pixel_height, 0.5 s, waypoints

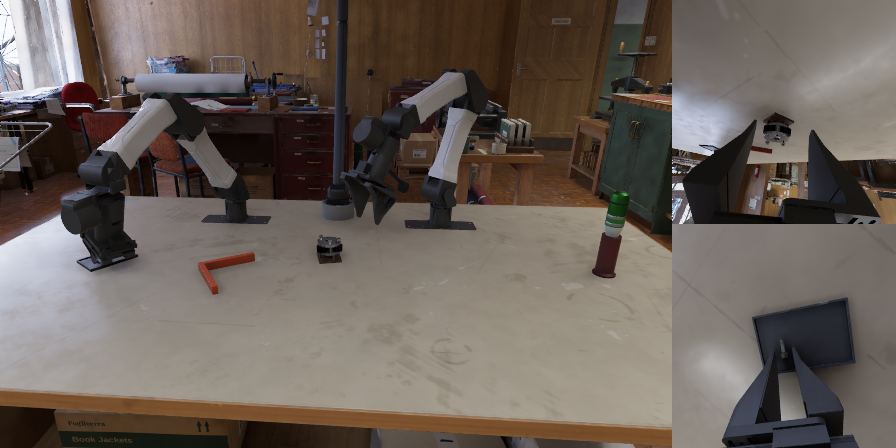R -556 457 1010, -26 95 19, 65 4 76, 22. L 84 394 1122, -42 85 -32, 59 -2 -81, 68. Camera 476, 0 35 94, 100 0 0

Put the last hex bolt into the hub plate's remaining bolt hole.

R098257018500500500492 L368216082500500500501
